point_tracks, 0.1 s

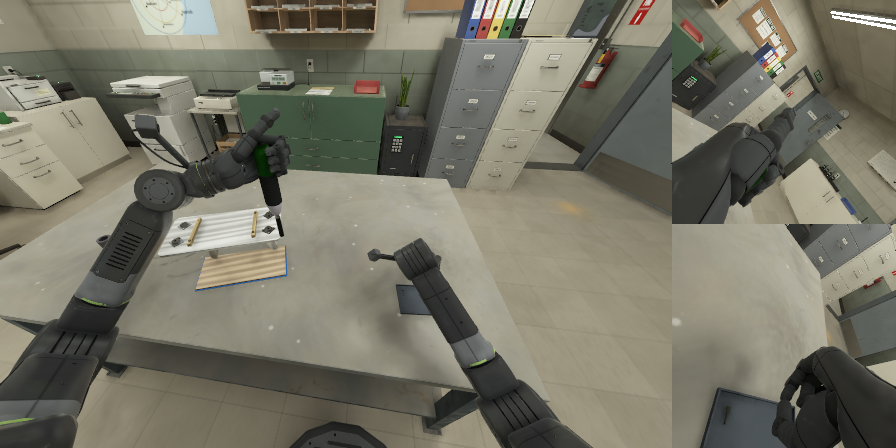R 245 163 661, 24 79 57, 42 -61 67, 0, tips 18 41 106, 19 54 107, 7 44 69, -10 42 61, -21 40 56. L -75 -125 399, 98 9 -20, -20 73 -65, 0, tips 65 -95 80, 21 -40 76, 5 -39 76, -11 -36 75, -29 -44 76. Base. Head 7 38. Camera 1377, -1 -76 -65
0: (416.6, 248.8, 0.593)
1: (417.4, 280.9, 0.654)
2: (418.6, 275.7, 0.667)
3: (0.018, 0.041, 0.106)
4: (0.019, 0.054, 0.107)
5: (0.007, 0.044, 0.069)
6: (-0.010, 0.042, 0.061)
7: (-0.021, 0.040, 0.056)
10: (233.0, 150.8, 0.423)
11: (290.8, 155.6, 0.392)
12: (294.4, 149.8, 0.405)
13: (0.065, -0.095, 0.080)
14: (0.021, -0.040, 0.076)
15: (0.005, -0.039, 0.076)
16: (-0.011, -0.036, 0.075)
17: (-0.029, -0.044, 0.076)
base: (0.000, 0.000, 0.000)
head: (0.129, 0.659)

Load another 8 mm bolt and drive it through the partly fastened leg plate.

0: (411.1, 250.0, 0.583)
1: (419.6, 280.6, 0.642)
2: (419.7, 274.8, 0.656)
3: (0.018, 0.042, 0.106)
4: (0.019, 0.053, 0.106)
5: (0.007, 0.044, 0.068)
10: (264.1, 150.7, 0.420)
11: (324.2, 156.8, 0.387)
12: (327.2, 150.7, 0.401)
13: (0.064, -0.096, 0.080)
14: (0.022, -0.041, 0.071)
15: (0.005, -0.041, 0.071)
16: (-0.011, -0.036, 0.071)
17: (-0.029, -0.043, 0.074)
